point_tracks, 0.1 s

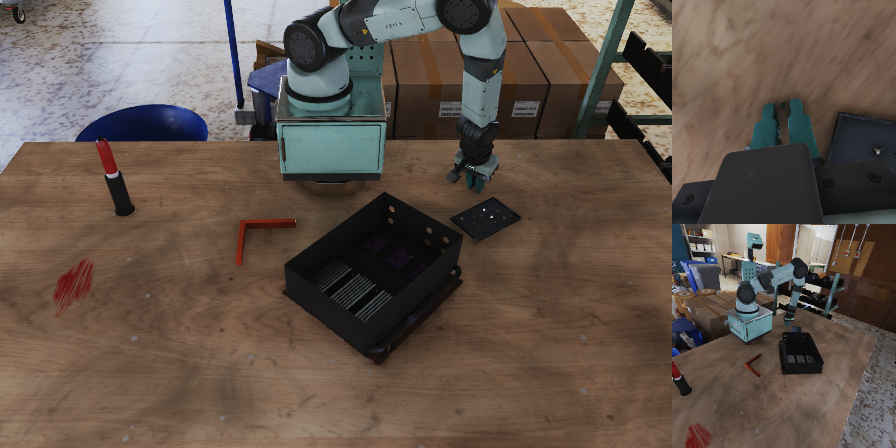R 363 -101 1416, 20 52 83, 80 41 -44, 14. Camera 897, 0 -74 -67
0: (475.7, 155.5, 1.316)
1: (468.9, 181.7, 1.423)
2: (480.9, 186.6, 1.408)

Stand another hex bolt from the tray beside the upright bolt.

0: (475.7, 155.5, 1.316)
1: (469.0, 181.7, 1.423)
2: (480.9, 186.7, 1.408)
